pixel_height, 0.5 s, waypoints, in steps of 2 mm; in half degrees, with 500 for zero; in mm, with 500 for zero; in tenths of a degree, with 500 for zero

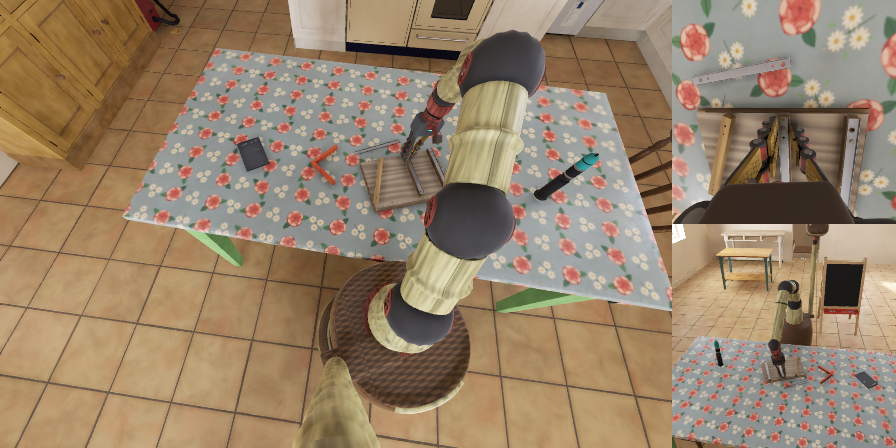R 282 818 657, -17 98 -4, 96 18 22, 17. Base. Camera 1623, 0 92 40, 100 0 0

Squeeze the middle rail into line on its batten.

R408153403500500501491 B500500500
